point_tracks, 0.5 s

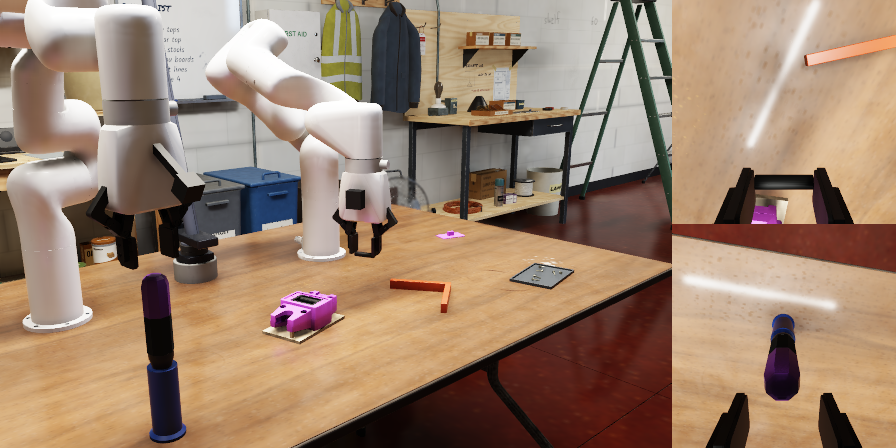R -233 25 787, 1 97 24, -66 19 -73, 50. L 59 38 1302, 2 97 25, 90 9 -43, 42. Camera 472, -2 -97 -24
0: (139.0, 146.9, 0.758)
1: (171.6, 237.3, 0.813)
2: (122.2, 249.4, 0.761)
10: (363.1, 184.2, 1.272)
11: (377.6, 243.0, 1.289)
12: (350.0, 240.0, 1.315)

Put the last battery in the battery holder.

0: (139.4, 147.3, 0.759)
1: (172.1, 237.6, 0.813)
2: (122.3, 249.7, 0.762)
10: (321.2, 191.6, 1.180)
11: (334.2, 255.0, 1.196)
12: (311.6, 251.1, 1.224)
